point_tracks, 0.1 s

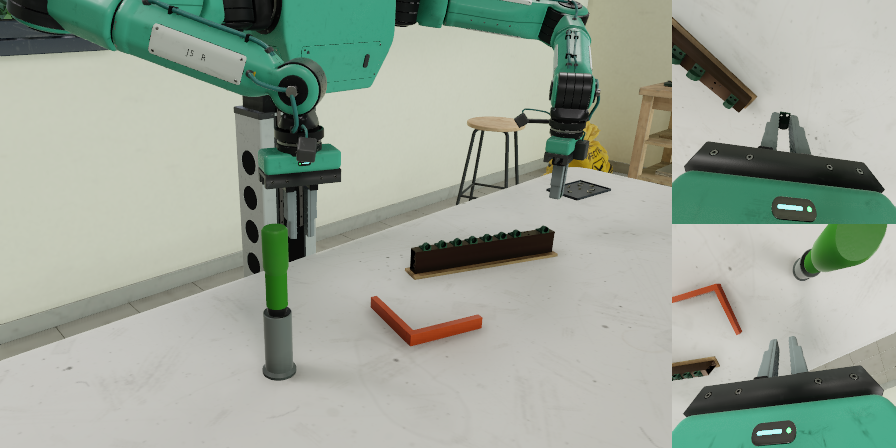R -53 7 886, -1 93 36, -94 12 -32, 15. L 464 -68 1252, -1 93 38, 55 -31 77, 15. Base. Camera 500, 0 -93 -36
0: (298.4, 148.6, 0.842)
1: (311.0, 226.0, 0.891)
2: (288.1, 228.8, 0.880)
10: (564.6, 134.3, 1.207)
11: (558.0, 188.2, 1.266)
12: (553.5, 192.7, 1.238)
base: (0.000, 0.000, 0.000)

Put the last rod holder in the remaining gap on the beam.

0: (298.3, 148.5, 0.842)
1: (310.9, 225.9, 0.891)
2: (288.0, 228.8, 0.880)
10: (553.7, 141.0, 1.170)
11: (547.4, 197.7, 1.220)
12: (541.9, 199.6, 1.208)
